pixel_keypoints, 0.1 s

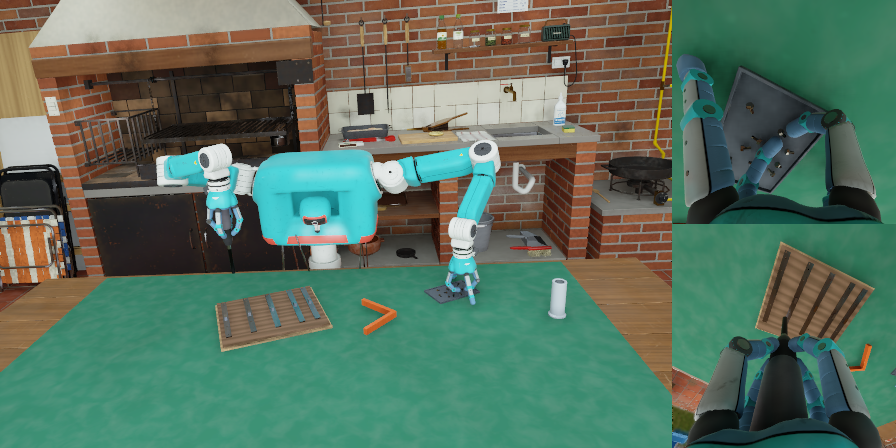R -312 22 1456, 7 94 33, 99 -2 -15, 22, tips 0 -17 123, 16 0 123, 0 19 122, -20 0 123. L 406 216 1646, 8 94 34, 99 -11 7, 11, tips 0 13 111, 93 0 111, 0 -12 111, -96 0 109. Base. Camera 1543, -7 -94 -33

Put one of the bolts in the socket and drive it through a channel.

R384450500385509499394510501t498518489i479506488m492469479r533505478 L625548500630598500618600500t500500501i501500499m500500501r500500500 B500500500
